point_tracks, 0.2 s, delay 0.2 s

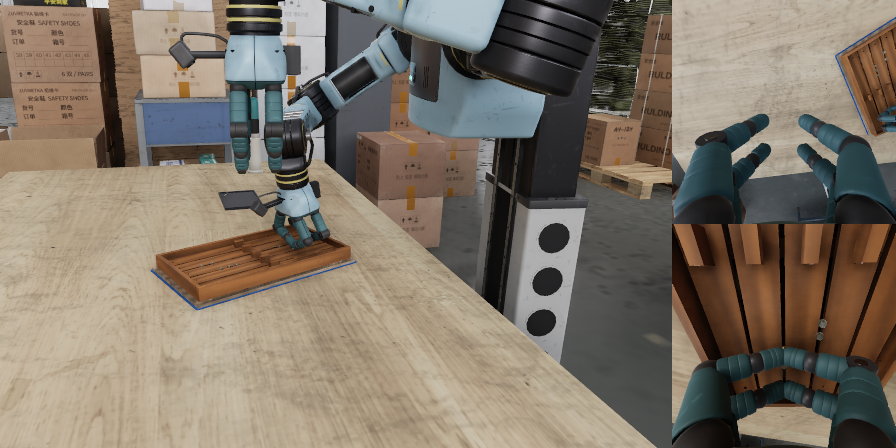R -63 47 1075, 12 90 42, -62 -26 74, 0, tips 19 -5 108, 19 5 108, -19 5 108, -19 -5 108. L -89 -79 646, -1 95 32, -10 -32 94, 29, tips 19 22 130, 19 -23 131, -19 -23 131, -19 23 131. Base. Camera 411, 2 -95 -32
0: (293.3, 190.1, 1.025)
1: (305.6, 249.1, 1.068)
2: (299.6, 246.0, 1.083)
3: (0.019, -0.005, 0.108)
4: (0.019, 0.005, 0.108)
5: (-0.019, 0.005, 0.108)
6: (-0.019, -0.005, 0.108)
10: (254.4, 46.5, 0.607)
11: (258.6, 150.7, 0.669)
12: (257.5, 159.5, 0.622)
13: (0.019, 0.022, 0.130)
14: (0.019, -0.023, 0.131)
15: (-0.019, -0.023, 0.131)
16: (-0.019, 0.023, 0.131)
base: (0.000, 0.000, 0.000)

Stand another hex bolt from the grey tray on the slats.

0: (293.3, 190.1, 1.025)
1: (306.2, 249.4, 1.067)
2: (299.0, 245.7, 1.084)
3: (0.019, -0.011, 0.109)
4: (0.019, 0.011, 0.109)
5: (-0.019, 0.011, 0.109)
6: (-0.019, -0.011, 0.109)
10: (254.4, 46.5, 0.607)
11: (258.6, 150.7, 0.669)
12: (257.4, 159.5, 0.622)
13: (0.019, 0.023, 0.130)
14: (0.019, -0.022, 0.131)
15: (-0.019, -0.022, 0.131)
base: (0.000, 0.000, 0.001)
